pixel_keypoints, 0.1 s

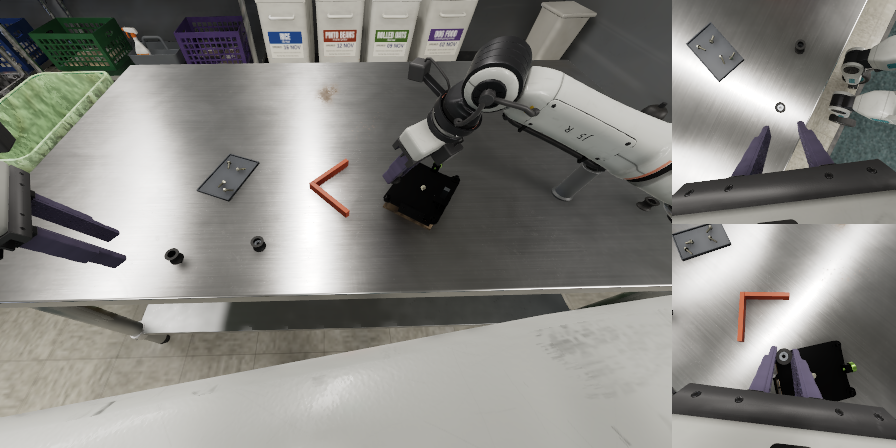R 128 -110 536, -23 25 94, 82 -48 33, 26. L -377 37 415, 21 42 88, 59 67 -46, 50. Camera 482, 0 -56 -83

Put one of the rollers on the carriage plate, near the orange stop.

R587394509550440512563431504 L178483500279555500271510500
